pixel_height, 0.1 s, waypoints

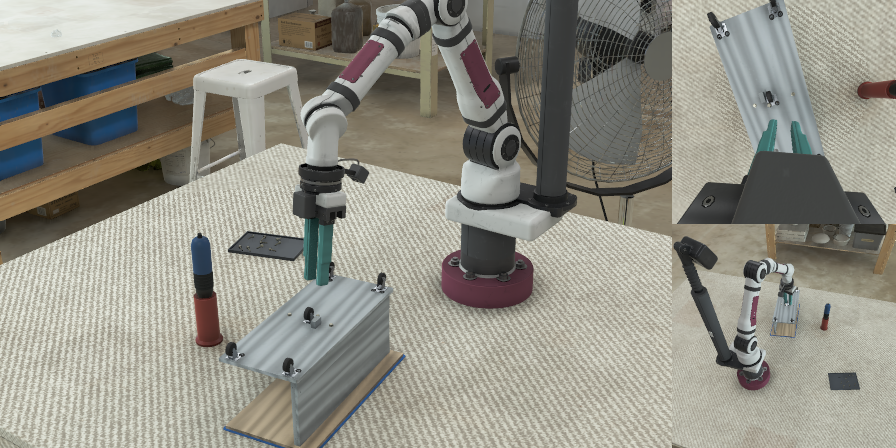R -53 705 1384, -8 98 -15, -63 7 78, 20. Camera 887, -1 41 91, 100 3 0

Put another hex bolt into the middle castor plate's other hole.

R306259186496526485500
